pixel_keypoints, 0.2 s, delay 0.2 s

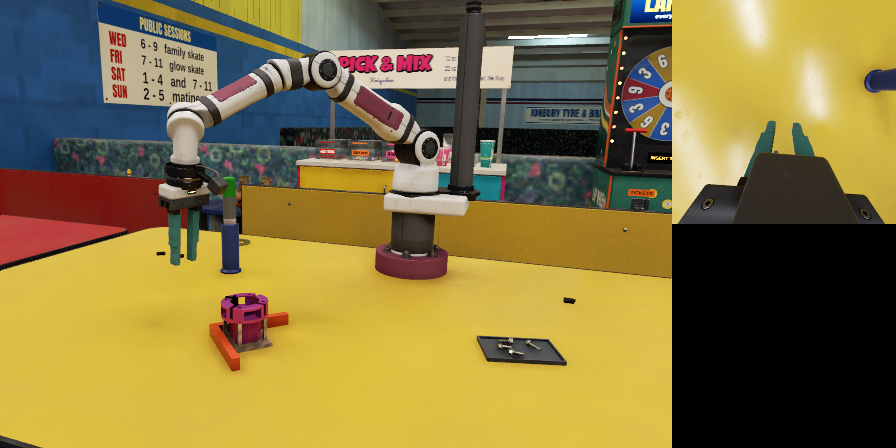R -282 59 922, -11 95 30, 60 -18 78, 24. Camera 340, 2 -98 -20

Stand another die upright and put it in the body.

R340451591327537598351530595
